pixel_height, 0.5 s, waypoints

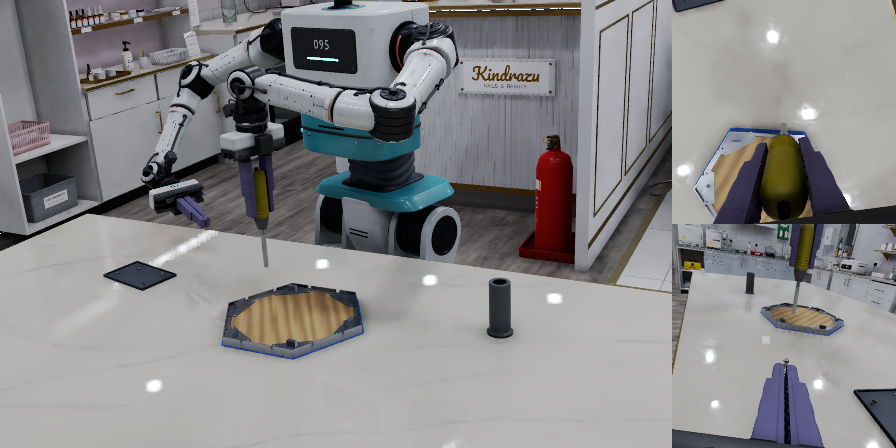R -365 644 1892, 57 23 -79, -81 1 -59, 2. L -194 534 1626, 0 100 0, 72 0 70, 34. Base. Camera 721, -2 34 94, 100 7 0

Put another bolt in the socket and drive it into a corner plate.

R213227072500500500498 L236183216500537499490 B500500500
